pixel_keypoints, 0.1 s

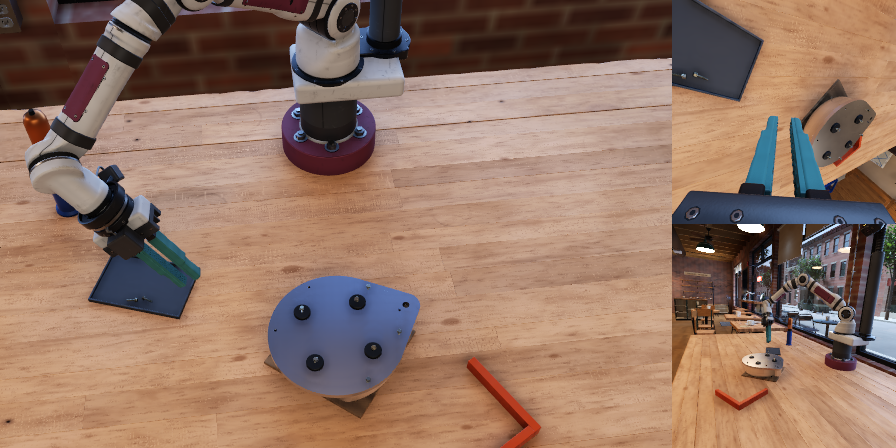R -214 72 1052, 53 58 61, 84 -46 -29, 14. Camera 954, 0 -64 -77

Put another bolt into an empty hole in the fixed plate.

R283499506322585507342565518
